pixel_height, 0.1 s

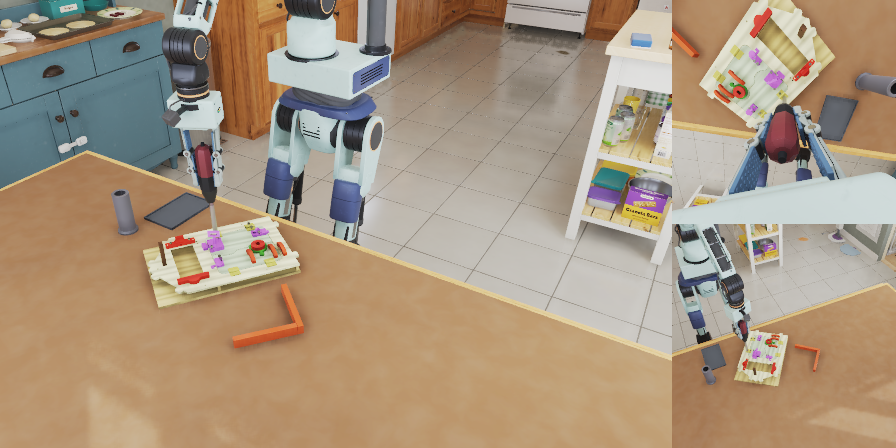R -279 599 1124, 3 100 1, -99 2 13, 34. Base. Camera 773, 0 54 84, 100 0 0

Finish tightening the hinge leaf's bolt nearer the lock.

R204161206500495500466 B500500500
